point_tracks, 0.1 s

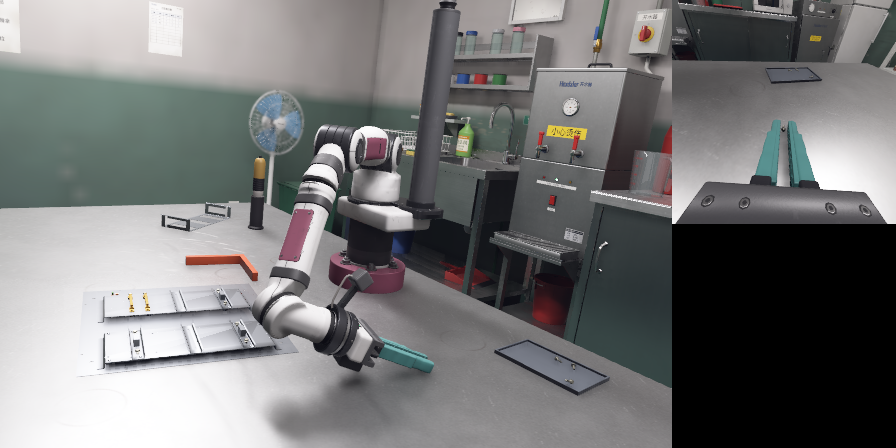R 129 209 780, 84 38 38, 31 24 -92, 10. Camera 376, 10 -97 -22
0: (354.8, 337.4, 0.734)
1: (415.9, 356.2, 0.794)
2: (425.1, 365.8, 0.766)

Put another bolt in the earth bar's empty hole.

0: (354.9, 337.3, 0.734)
1: (417.4, 357.7, 0.789)
2: (423.5, 364.2, 0.770)
